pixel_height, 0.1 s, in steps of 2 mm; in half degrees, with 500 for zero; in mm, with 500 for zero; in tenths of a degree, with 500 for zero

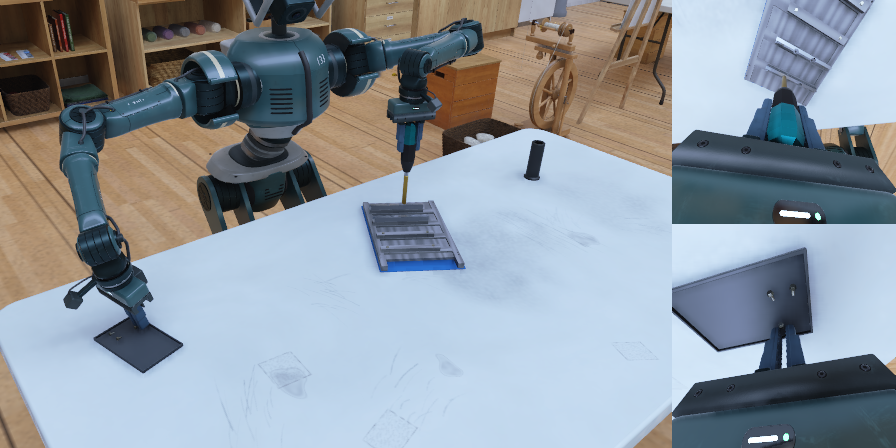R -369 798 972, 16 97 20, -79 0 61, 8. L 198 615 1453, 0 100 -1, -95 0 -31, 33. Base. Camera 1575, 1 50 86, 100 -3 0

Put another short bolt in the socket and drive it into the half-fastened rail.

R139320388500500500492 L407145479500500500467 B500500500
